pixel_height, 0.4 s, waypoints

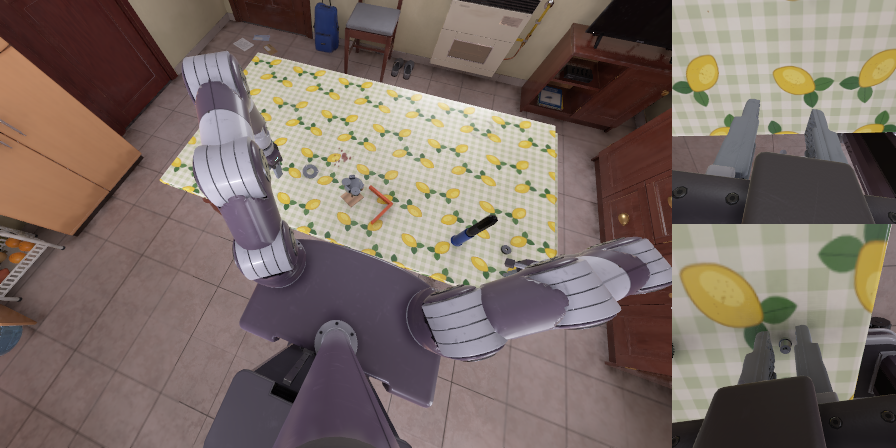R 648 859 119, 0 100 0, -21 0 -98, 22. L -239 721 507, 0 100 1, 84 0 -54, 43. Base. Camera 884, 0 93 37, 100 0 0

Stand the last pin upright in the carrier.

R507279020500500499500 L273170163500500500500 B500499500
